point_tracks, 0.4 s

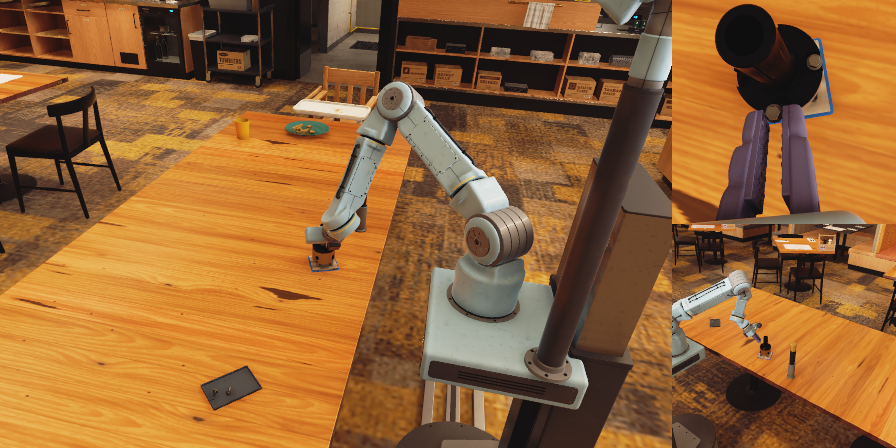R -22 52 1474, -18 33 93, 98 -4 20, 10. Base. Camera 881, 4 -87 -49
0: (334.7, 227.9, 1.363)
1: (322.4, 241.0, 1.471)
2: (332.5, 240.6, 1.477)
base: (0.000, 0.000, 0.000)

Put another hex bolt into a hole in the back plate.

0: (334.6, 230.8, 1.370)
1: (323.8, 241.9, 1.480)
2: (330.4, 241.6, 1.484)
